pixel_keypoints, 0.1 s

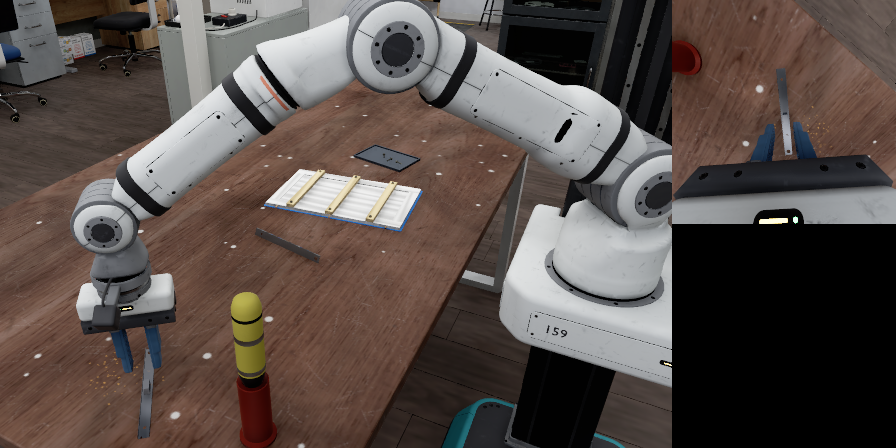R -263 183 763, 0 86 51, -98 11 -19, 26. Base. Camera 603, 0 -86 -51

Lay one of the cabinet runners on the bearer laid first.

R293614515326713514291721514 B500500500
